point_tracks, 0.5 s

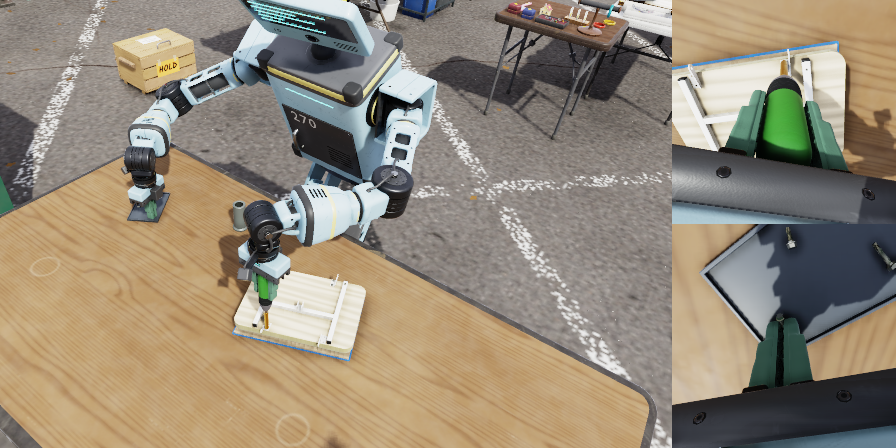R -579 -32 1630, -7 76 65, 36 -59 72, 3. L -164 154 1200, -6 75 65, -82 -41 40, 33. Base. Camera 1094, 7 -75 -65
0: (144.6, 182.1, 1.551)
1: (148.8, 214.9, 1.621)
2: (153.2, 210.7, 1.638)
10: (263.0, 252.1, 1.121)
11: (255.7, 284.1, 1.210)
12: (273.2, 294.6, 1.189)
base: (0.000, 0.000, 0.000)

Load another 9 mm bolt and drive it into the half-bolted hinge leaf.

0: (144.6, 182.4, 1.552)
1: (148.5, 215.5, 1.621)
2: (153.5, 210.7, 1.639)
10: (263.8, 253.1, 1.121)
11: (258.1, 285.9, 1.208)
12: (272.3, 294.5, 1.191)
